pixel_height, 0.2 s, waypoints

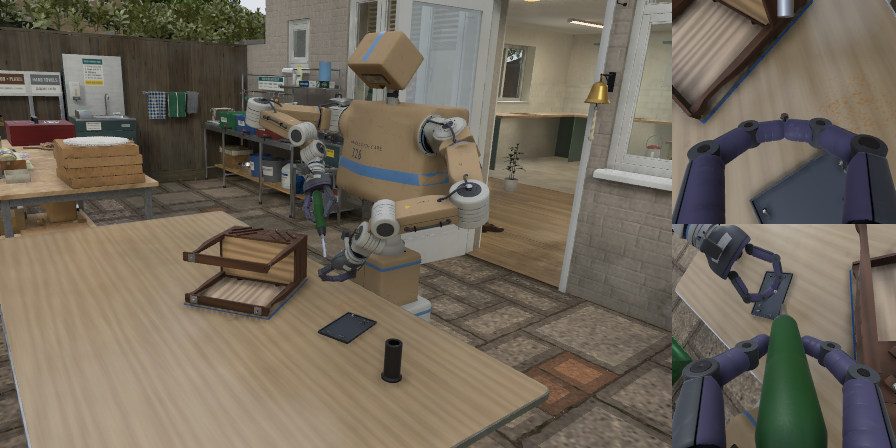R -33 404 1486, 13 71 -69, -87 41 26, 23, tips 0 -19 145, 0 21 146. L 4 547 1328, -41 72 56, 89 17 42, 0, tips 0 6 129, 0 -5 129. Base. Camera 654, 1 28 96, 100 -4 0

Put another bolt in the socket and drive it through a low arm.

R323222233495492503485t500527486i500460478 L329276114501502502501t500499499i500505497 B500500500
